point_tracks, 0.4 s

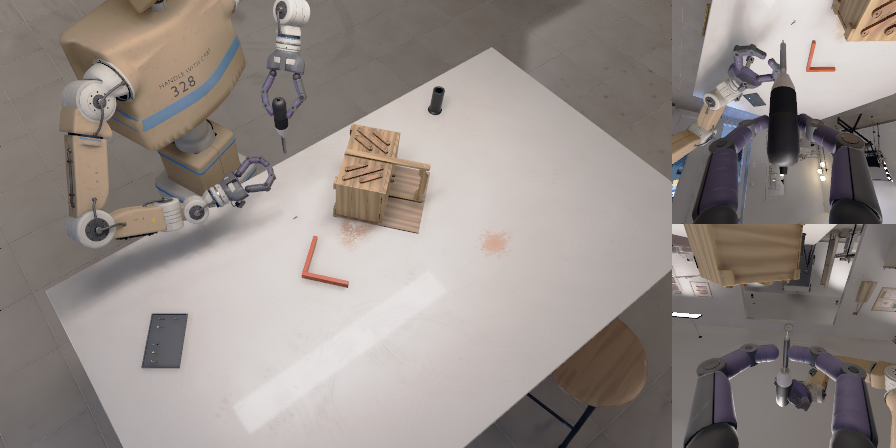R -176 -160 1510, 84 -52 15, -52 -71 47, 9, tips 0 -13 129, 0 12 129. L -138 -282 1386, -14 94 32, 98 18 -10, 28, tips 0 22 145, 0 -23 146. Base. Camera 2135, 0 -55 -84
0: (232.2, 186.6, 1.491)
1: (273.0, 167.7, 1.503)
2: (268.0, 160.8, 1.517)
3: (0.000, -0.013, 0.129)
4: (0.000, 0.012, 0.129)
10: (285.3, 61.0, 1.347)
11: (289.3, 111.9, 1.383)
12: (270.7, 108.9, 1.388)
13: (0.000, 0.022, 0.145)
14: (0.000, -0.023, 0.146)
base: (0.000, 0.000, 0.000)

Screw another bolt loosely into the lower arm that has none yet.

0: (208.1, 208.0, 1.443)
1: (252.5, 197.2, 1.483)
2: (248.5, 190.3, 1.495)
3: (0.000, -0.012, 0.130)
4: (0.000, 0.012, 0.130)
10: (296.7, 53.9, 1.347)
11: (298.3, 104.5, 1.384)
12: (285.4, 102.7, 1.387)
13: (0.000, -0.006, 0.132)
14: (0.000, 0.018, 0.125)
